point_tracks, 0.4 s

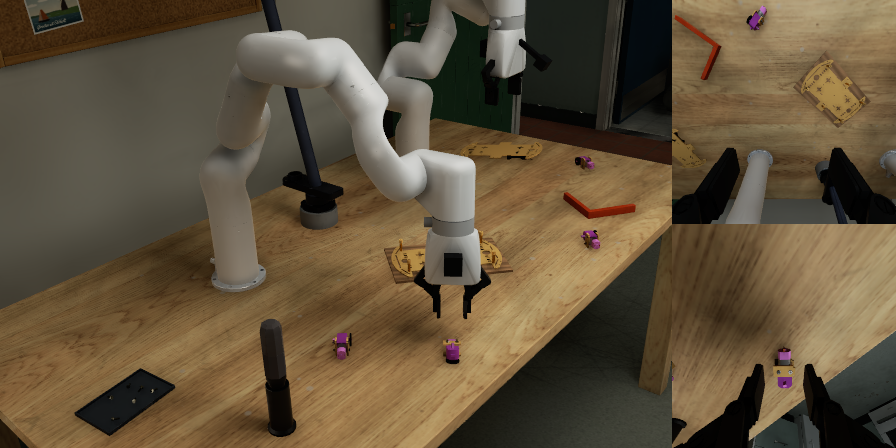R 218 151 1332, 4 94 34, 99 1 -14, 42. L 381 -295 1614, 6 90 43, -68 35 -64, 89. Camera 815, -6 -90 -44
0: (451.7, 244.0, 1.291)
1: (434.2, 302.9, 1.336)
2: (467.7, 303.6, 1.327)
10: (504.7, 39.8, 1.562)
11: (489.4, 98.9, 1.578)
12: (514.6, 87.6, 1.649)

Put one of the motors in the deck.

0: (451.6, 248.7, 1.295)
1: (434.3, 307.5, 1.340)
2: (467.8, 308.0, 1.332)
10: (504.7, 39.9, 1.561)
11: (489.3, 99.0, 1.578)
12: (514.6, 87.7, 1.648)
